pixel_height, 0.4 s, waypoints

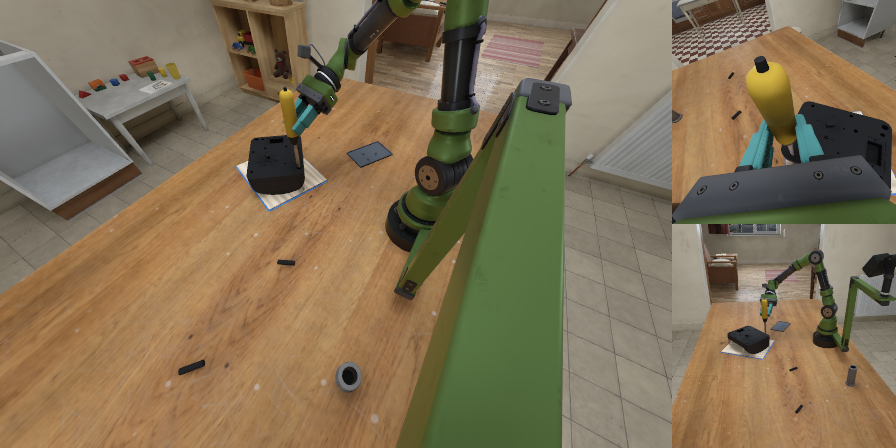R -110 320 547, -64 53 -55, -65 0 76, 33. Camera 537, 0 81 59, 100 0 0

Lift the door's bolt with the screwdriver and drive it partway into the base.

R293126212500500500467
